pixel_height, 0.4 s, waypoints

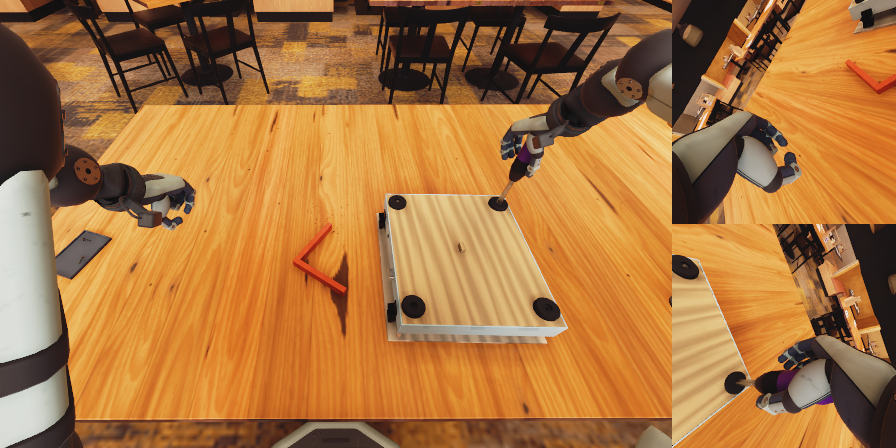R 355 365 463, 16 99 -4, -26 9 96, 49, tips 12 6 105, 18 68 105, 3 68 105, -11 68 102. L -270 395 344, 0 100 0, -26 0 -97, 4, tips 14 -27 91, 15 -51 91, 6 -36 62, -8 -34 55. Base. Head 0 50. Camera 556, 0 77 64, 100 0 0

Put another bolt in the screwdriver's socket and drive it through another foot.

R519158199500500501498t500501500i500500500m500499500r500500500 L183217161t500500500i500501501m500500499r500500500 B500500500
